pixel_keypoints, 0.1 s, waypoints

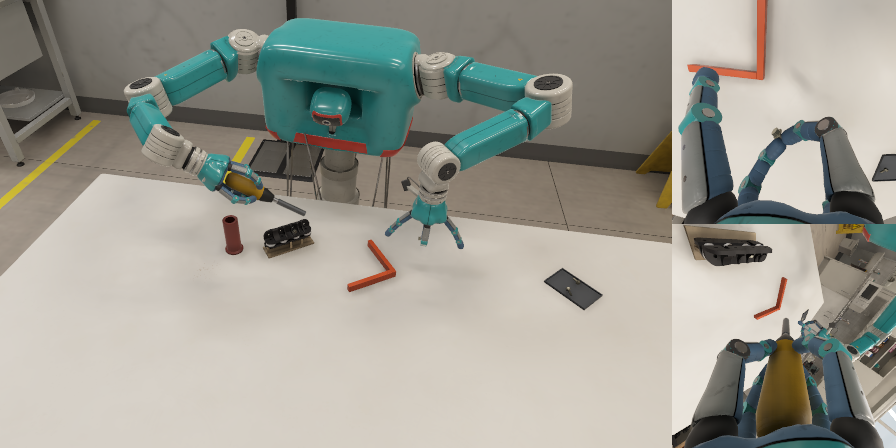R -187 -76 1097, 83 42 38, 54 -42 -73, 28, tips 0 -19 123, 21 0 122, 0 22 122, -21 0 122. L 206 38 1135, -2 77 64, 23 -62 75, 0, tips 0 6 111, 85 0 117, 0 -6 110, -83 0 118. Base. Camera 1649, 2 -77 -64

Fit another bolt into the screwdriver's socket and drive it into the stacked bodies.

R369412501414454496421444506t500526483i466498477m499465477r534498476 L582459497576517497574525497t500499499i500500500m500504497r500500500 B500500500
